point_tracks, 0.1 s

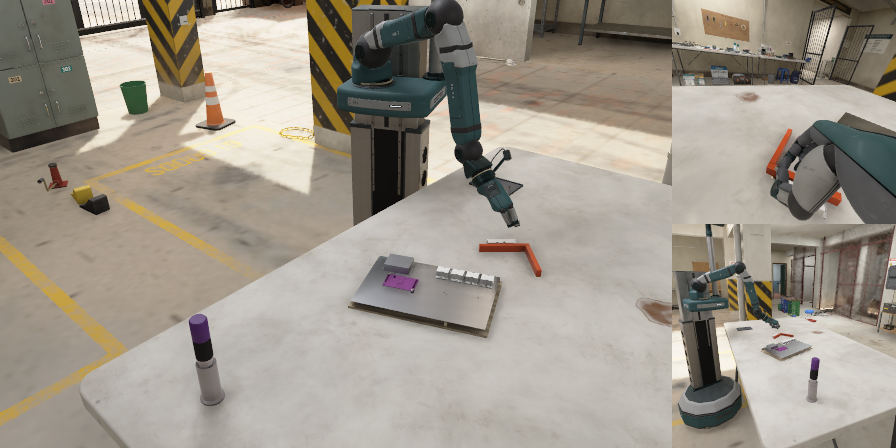R 485 2 1532, 55 74 38, -4 48 -88, 0, tips 18 39 106, 19 52 108, 7 44 69. Base. Camera 815, -4 -88 -48
0: (495.4, 189.6, 1.486)
1: (514.4, 221.8, 1.541)
2: (516.2, 225.4, 1.523)
3: (0.018, 0.039, 0.106)
4: (0.019, 0.052, 0.108)
5: (0.007, 0.044, 0.069)
base: (0.000, 0.000, 0.000)

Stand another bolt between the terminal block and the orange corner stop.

0: (494.1, 190.0, 1.485)
1: (513.3, 222.3, 1.540)
2: (515.0, 225.8, 1.522)
3: (0.018, 0.042, 0.104)
4: (0.019, 0.049, 0.106)
5: (0.007, 0.044, 0.068)
base: (0.018, 0.000, 0.007)
